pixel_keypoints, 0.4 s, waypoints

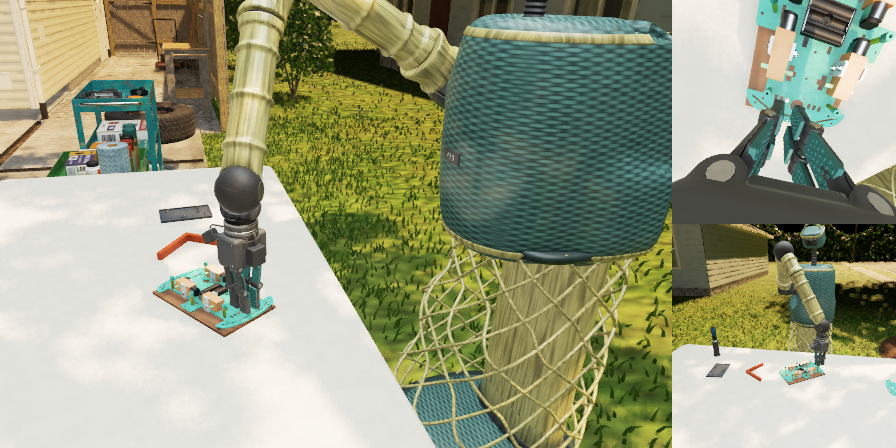R -181 149 1008, -3 92 40, 64 -29 71, 11. Base. Camera 599, 3 -92 -40

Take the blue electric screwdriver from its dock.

R403461509389553496422537521 B500500500
